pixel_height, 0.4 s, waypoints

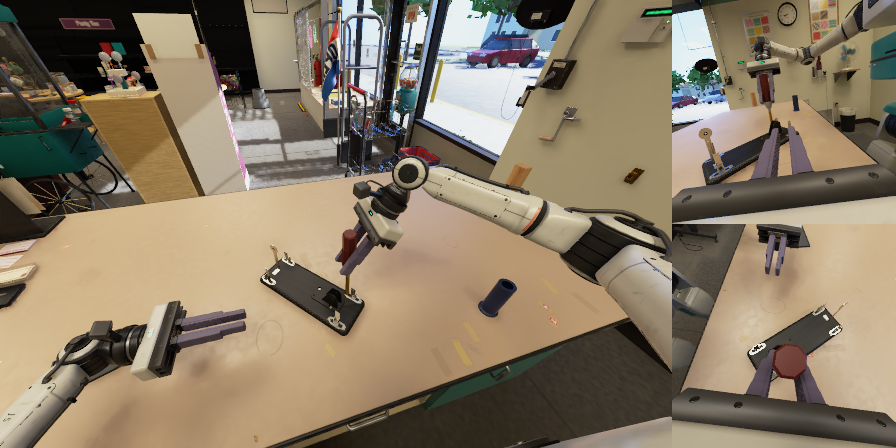R 19 421 356, -48 87 -13, -26 0 97, 30. L -204 459 234, 96 5 27, 27 0 -96, 16. Base. Head -14 40. Camera 572, 0 64 77, 100 0 0

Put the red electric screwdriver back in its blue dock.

R343262154500499500470 L238320113500500500500 B500500500
